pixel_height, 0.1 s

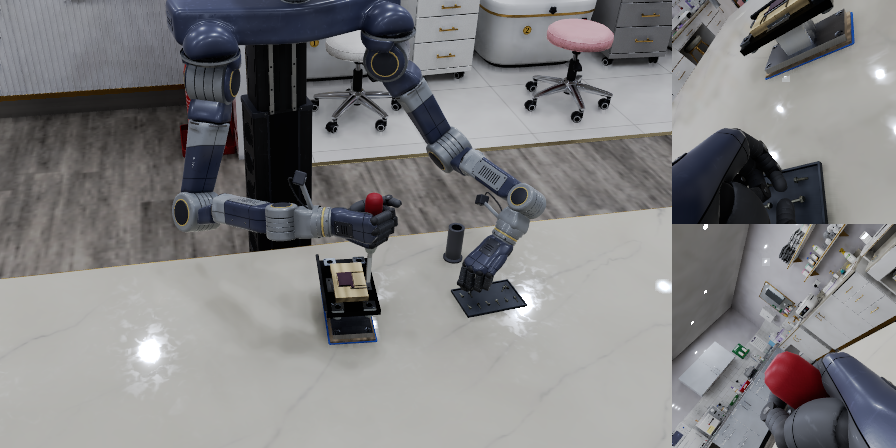R 144 830 1262, 88 -9 47, 46 -8 -88, 0, tips 35 61 104, 19 35 71, 6 36 68, -9 32 63, -22 31 61. L 341 1125 1374, -3 100 -2, 78 4 63, 1, tips 17 -35 107, 18 -58 108, 6 -43 74, -10 -40 66, -21 -39 60. Base. Camera 1149, 1 57 82, 100 -2 0

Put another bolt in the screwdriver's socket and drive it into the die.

R399206320500500501500t500502499i502510485m500510489r499512492l500510486 L472290018500495500499t500500500i500500500m500500500r500500500l500500500 B500500500
